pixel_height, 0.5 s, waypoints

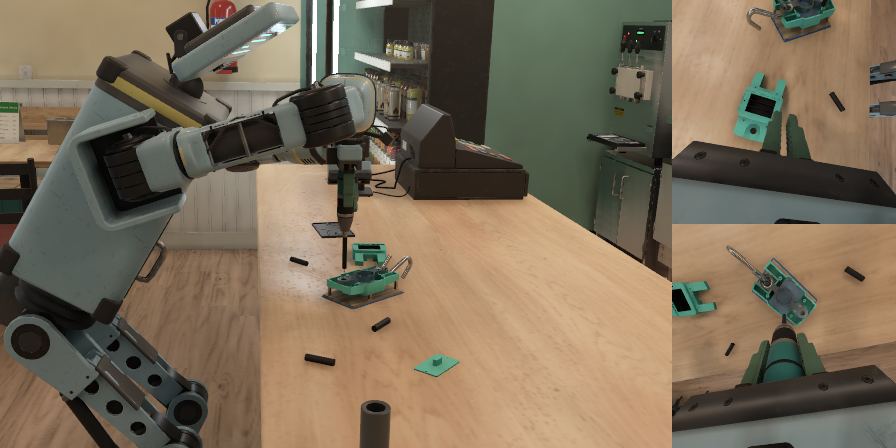R 31 362 1581, 1 100 1, 10 1 -99, 37. L 49 455 1897, 6 80 -60, -100 0 -10, 9. Base. Camera 578, 1 26 97, 100 -2 0

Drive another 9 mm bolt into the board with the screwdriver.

R344205199500500500463 L350205123500500500501 B500500500
